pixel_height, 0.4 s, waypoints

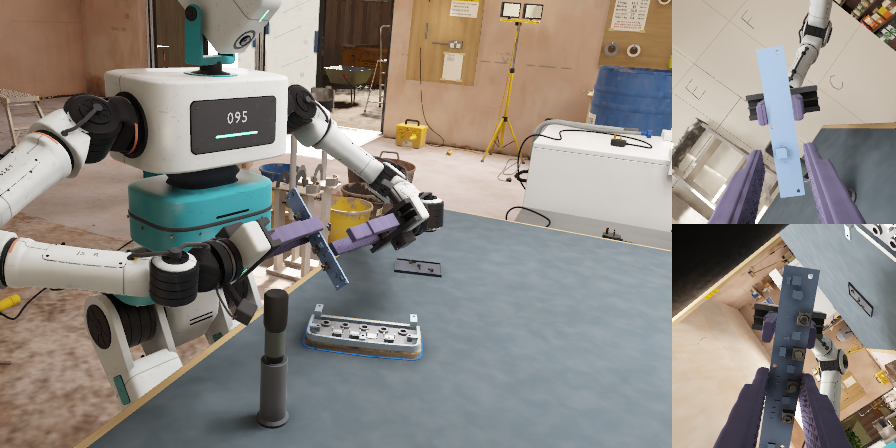R -27 329 910, 65 -2 76, -53 71 47, 30. L 39 355 945, -66 -1 -75, -54 71 46, 39. Base. Camera 566, 2 33 95, 100 -6 0

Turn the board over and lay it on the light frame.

R311229236500500500497 L342241210500500500500
